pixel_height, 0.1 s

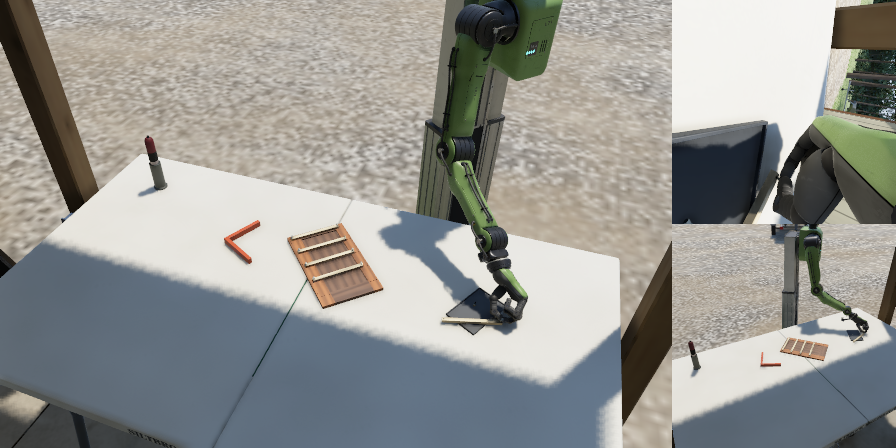R 429 1175 970, -41 56 -72, 91 21 -36, 0, tips 17 39 106, 19 52 108, 7 43 69, -10 41 61. Base. Camera 1197, -1 65 76, 100 1 0

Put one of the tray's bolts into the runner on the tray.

R501322022t500503499i500497498m500500501r500500501 B500500500
